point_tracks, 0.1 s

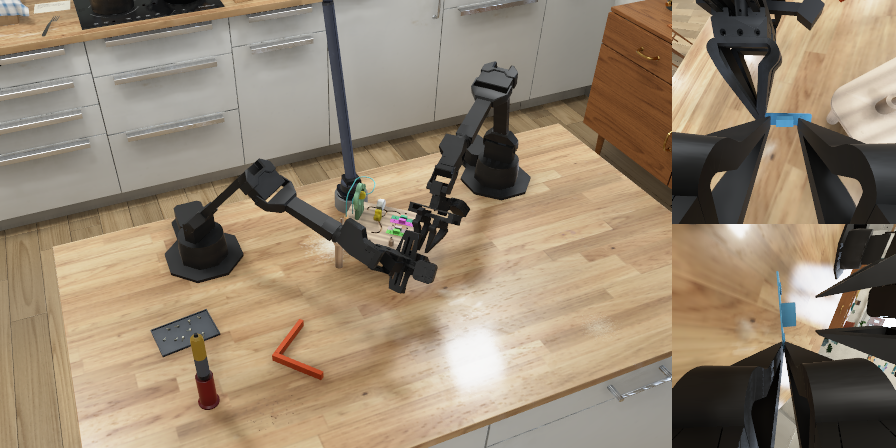R 230 103 1785, 69 13 71, 28 -96 -9, 0. L 224 59 1807, -27 96 8, -64 -24 74, 25. Camera 1310, -1 -78 -63
0: (396.5, 259.4, 1.700)
1: (425.7, 268.0, 1.786)
2: (428.0, 260.3, 1.784)
10: (436.3, 200.7, 1.798)
11: (416.9, 244.0, 1.824)
12: (429.7, 248.6, 1.791)

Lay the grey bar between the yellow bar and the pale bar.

0: (396.6, 259.1, 1.699)
1: (425.8, 267.7, 1.785)
2: (428.2, 259.9, 1.783)
10: (436.4, 200.7, 1.798)
11: (416.9, 244.0, 1.824)
12: (429.7, 248.6, 1.791)
